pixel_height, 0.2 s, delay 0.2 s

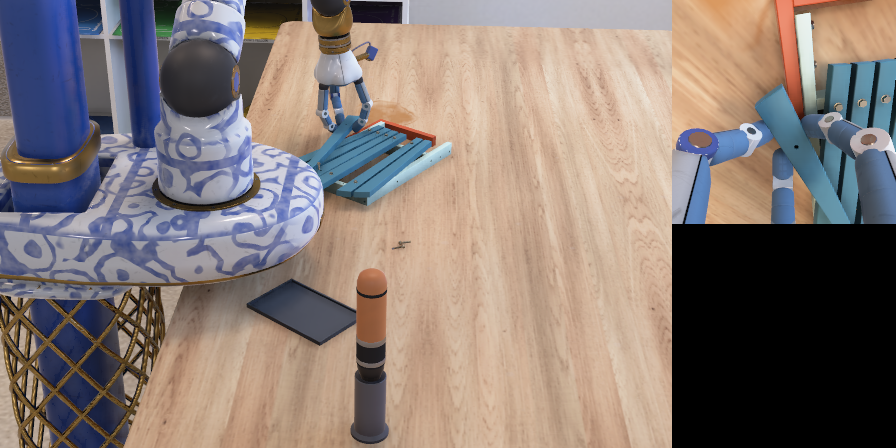R 13 861 1961, 9 100 -2, 23 -5 -97, 23, tips 0 -17 145, 21 12 147, -15 8 146. Base. Camera 903, 0 48 88, 100 0 0

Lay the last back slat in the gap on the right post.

R340123043497499487485t501504498i480490490m512502496 B500500500
